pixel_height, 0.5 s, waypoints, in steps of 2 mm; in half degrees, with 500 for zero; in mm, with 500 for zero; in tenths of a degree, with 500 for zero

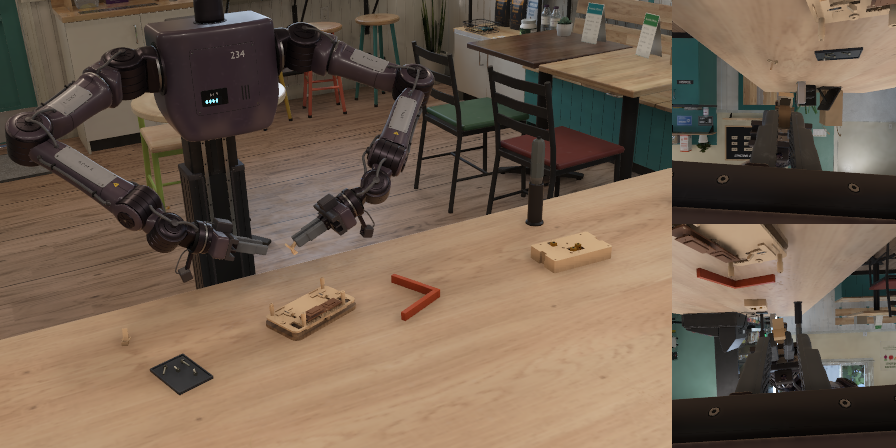R -208 740 1548, 83 39 40, -45 5 89, 23. L -121 742 1581, -83 40 -38, 39 -7 -92, 10. Base. Camera 1662, -2 41 91, 100 5 0

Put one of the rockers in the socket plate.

R215269444456475523500 L311246452484524440491 B500500500
